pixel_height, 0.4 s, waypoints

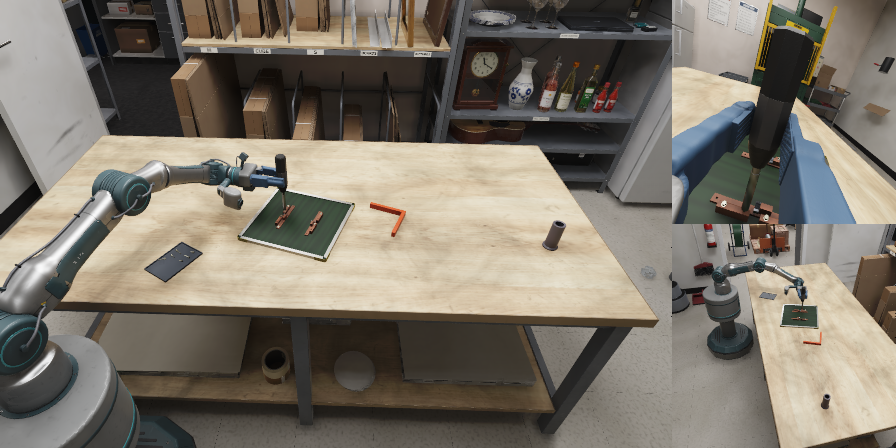R -173 770 1157, 97 -2 -22, -22 -1 -97, 33. Base. Camera 926, 1 63 77, 100 -1 0

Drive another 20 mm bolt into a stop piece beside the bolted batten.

R280179161501500499468 B500500500
